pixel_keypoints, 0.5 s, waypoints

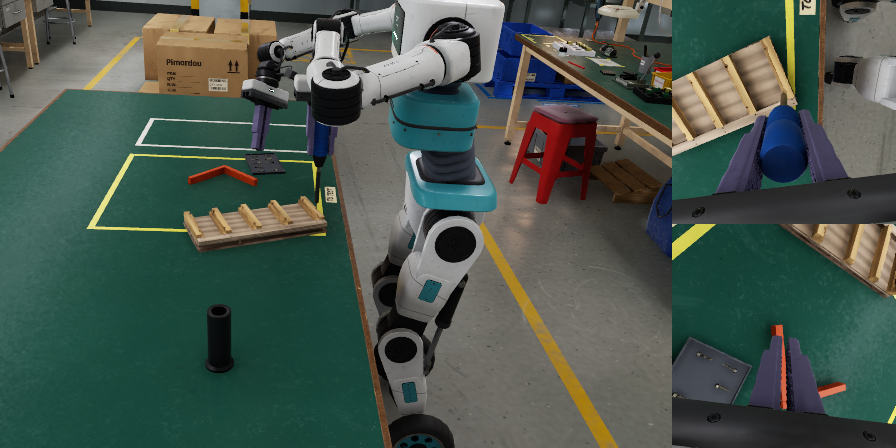R -212 -214 1737, -14 99 -7, -71 -15 -69, 6. L -36 -172 1464, -7 88 46, 98 -2 19, 35. Base. Camera 724, 7 -89 -46

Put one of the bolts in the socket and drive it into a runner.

R429315514428378535423379528 L487311500488386498480387503 B500500500
